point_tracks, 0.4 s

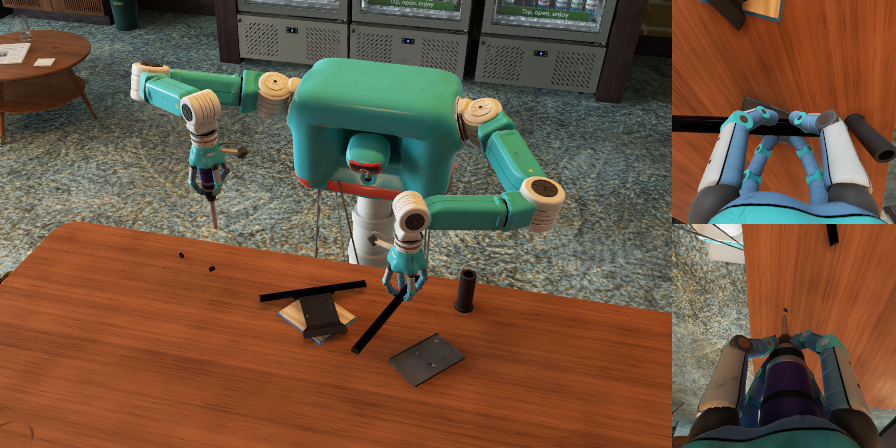R -300 -87 1655, 0 80 60, -81 35 -47, 22, tips 0 -15 122, 18 0 122, 0 21 122, -18 0 122. L 153 149 1539, -1 81 58, -21 -57 79, 21, tips 0 17 123, 18 0 122, 0 -18 122, -18 0 123. Base. Camera 1156, 1 -81 -58
0: (204.4, 143.3, 1.584)
1: (218.0, 183.9, 1.665)
2: (202.2, 189.6, 1.645)
3: (0.000, -0.015, 0.122)
4: (0.018, 0.000, 0.122)
5: (0.000, 0.021, 0.122)
6: (-0.018, 0.000, 0.122)
10: (407.0, 247.2, 1.469)
11: (400.8, 283.8, 1.555)
12: (406.1, 295.8, 1.523)
13: (0.000, 0.017, 0.123)
14: (0.018, 0.000, 0.122)
15: (0.000, -0.018, 0.122)
16: (-0.018, 0.000, 0.123)
base: (0.000, 0.000, 0.000)

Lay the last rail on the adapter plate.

0: (204.6, 142.8, 1.583)
1: (215.3, 184.5, 1.661)
2: (205.2, 188.2, 1.648)
3: (0.000, 0.004, 0.111)
4: (-0.020, 0.005, 0.086)
5: (0.001, -0.020, 0.083)
6: (0.017, 0.006, 0.094)
10: (379.9, 245.6, 1.473)
11: (377.4, 284.1, 1.554)
12: (377.0, 291.9, 1.533)
13: (-0.002, -0.004, 0.111)
14: (-0.005, 0.003, 0.110)
15: (-0.007, 0.008, 0.105)
16: (0.011, 0.003, 0.105)
